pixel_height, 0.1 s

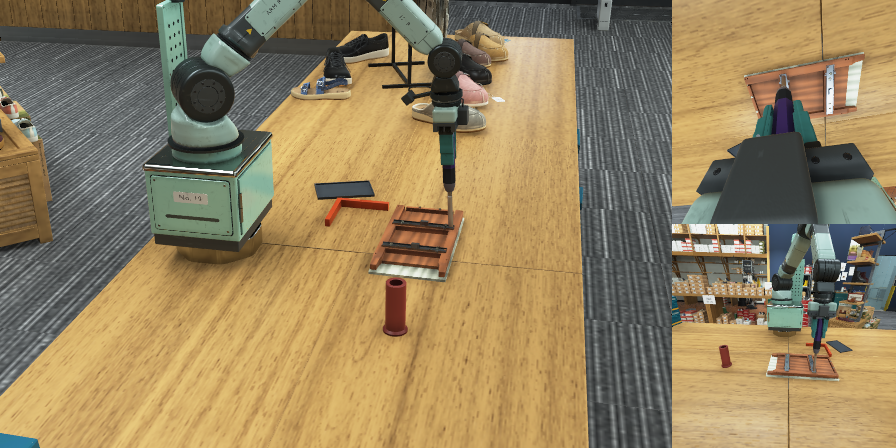R 241 698 1830, 7 100 -1, -25 1 -97, 27. Camera 901, -1 43 90, 100 1 0

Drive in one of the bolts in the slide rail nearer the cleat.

R446155204500500500473
